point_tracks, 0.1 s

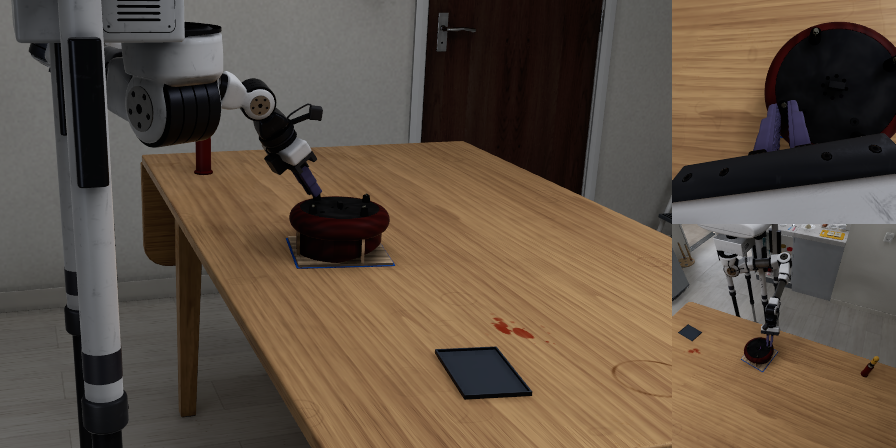R -47 -69 1843, 45 71 53, 53 27 -81, 11. Base. Camera 1347, 3 -96 -29
0: (281.6, 141.3, 1.779)
1: (307.2, 185.8, 1.856)
2: (315.3, 189.6, 1.831)
base: (0.000, 0.000, 0.000)

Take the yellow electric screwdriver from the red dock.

0: (281.7, 138.2, 1.778)
1: (307.3, 182.9, 1.854)
2: (315.3, 186.6, 1.829)
